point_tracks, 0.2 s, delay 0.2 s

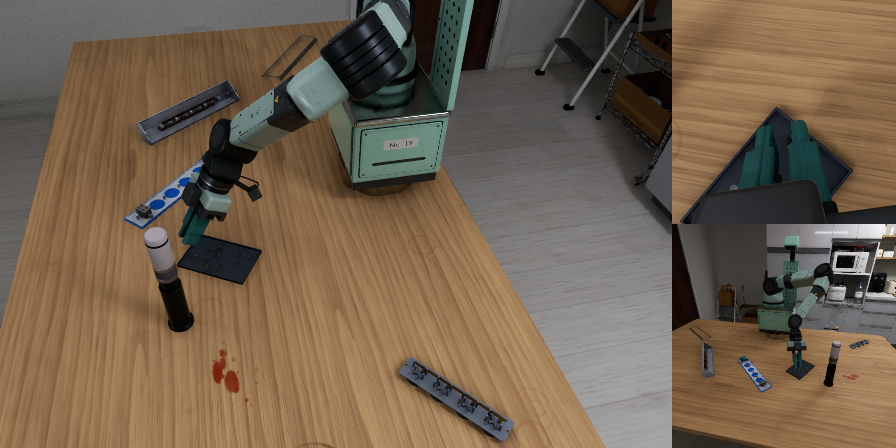R -296 23 1109, -48 79 38, -51 -60 61, 13. Camera 859, 2 -72 -70
0: (211.7, 185.7, 1.064)
1: (190.9, 239.5, 1.099)
2: (185.2, 229.4, 1.119)

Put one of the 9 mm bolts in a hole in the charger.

0: (218.8, 192.4, 1.083)
1: (192.8, 244.2, 1.110)
2: (187.3, 234.1, 1.130)
